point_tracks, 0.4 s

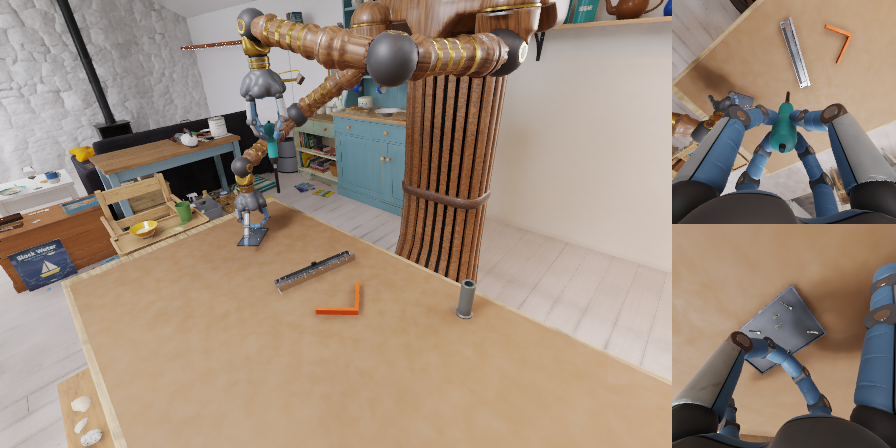R -352 19 1442, 8 87 49, 100 -5 -6, 0, tips 0 -7 163, 140 0 163, 0 7 163, -139 0 163. L -200 -278 1003, 7 87 49, 82 23 -52, 29, tips 0 24 178, 23 0 179, 0 -24 178, -25 0 177. Base. Camera 737, -7 -87 -49
0: (249.4, 202.7, 1.384)
1: (252.7, 227.3, 1.443)
2: (257.2, 227.1, 1.442)
3: (0.000, -0.007, 0.163)
4: (0.140, 0.000, 0.163)
5: (0.000, 0.007, 0.163)
6: (-0.139, 0.000, 0.163)
10: (262.8, 90.5, 0.944)
11: (275.5, 133.0, 0.990)
12: (264.1, 131.6, 1.016)
13: (0.000, 0.024, 0.178)
14: (0.023, 0.000, 0.179)
15: (0.000, -0.024, 0.178)
16: (-0.025, 0.000, 0.177)
base: (0.000, 0.000, 0.000)

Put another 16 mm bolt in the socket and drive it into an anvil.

0: (249.0, 200.0, 1.378)
1: (252.4, 224.8, 1.437)
2: (256.9, 224.6, 1.436)
3: (0.000, -0.006, 0.162)
5: (0.000, 0.006, 0.162)
6: (-0.140, 0.000, 0.162)
10: (262.8, 90.1, 0.943)
11: (273.7, 132.5, 0.994)
12: (265.7, 131.5, 1.011)
13: (0.001, -0.007, 0.157)
14: (-0.015, -0.001, 0.151)
15: (-0.001, 0.021, 0.144)
16: (0.017, -0.002, 0.145)
